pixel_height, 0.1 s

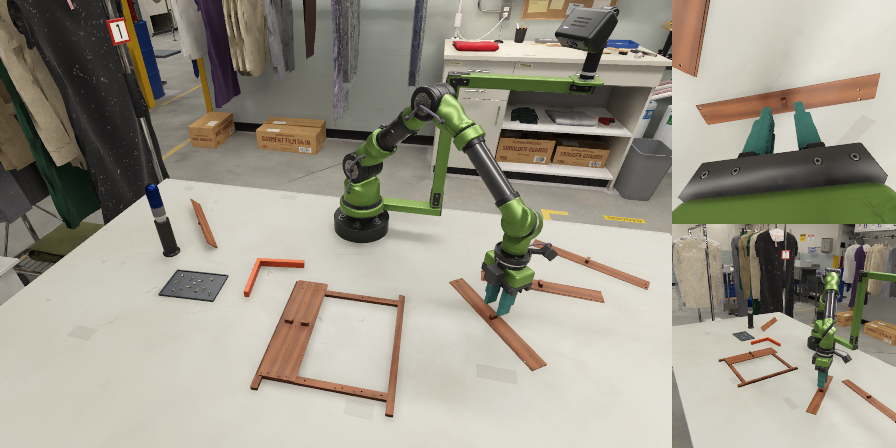R 351 641 618, 0 100 0, 37 0 -93, 30. Camera 691, -1 56 83, 100 2 0

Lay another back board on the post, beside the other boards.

R495309032500501500500
